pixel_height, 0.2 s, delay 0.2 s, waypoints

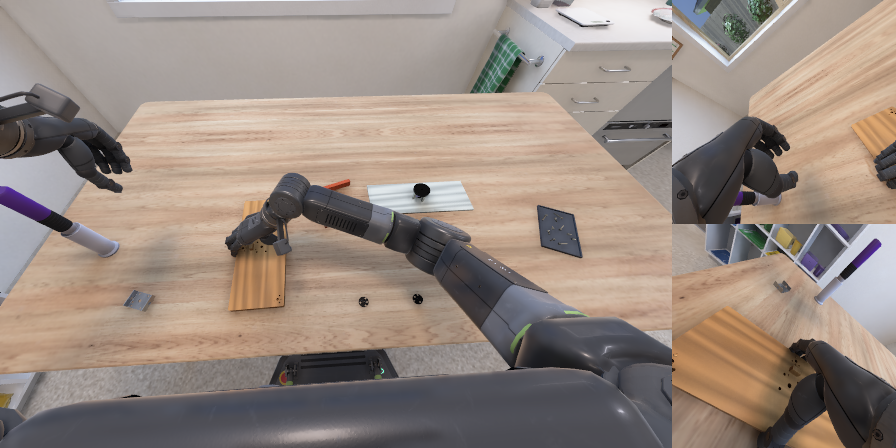R -190 546 255, 0 100 -3, -100 -1 -9, 96, tips 16 -21 118, 21 115 118, 4 117 117, -12 115 117, -28 111 98. L -388 300 287, 0 100 0, 24 0 -97, 32, tips 15 -23 124, 21 -70 125, 4 -70 125, -13 -71 122, -27 -73 109. Base. Head -3 53. Camera 552, 1 85 53, 100 -1 0

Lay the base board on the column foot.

R262251001499499499500t499530507i500483506m500491503r500496502l500500500 L117175251500500500501t500501500i500500500m500499500r500499500l500500500
